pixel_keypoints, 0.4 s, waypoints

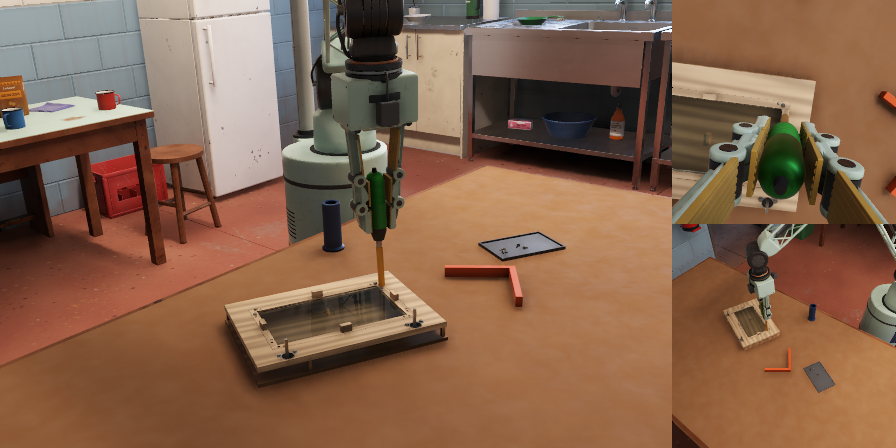R 70 -15 1191, 4 92 39, 93 -18 31, 31. Base. Camera 574, -5 -94 -35

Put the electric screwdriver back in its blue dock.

R537382499528486500550481498 B500500500
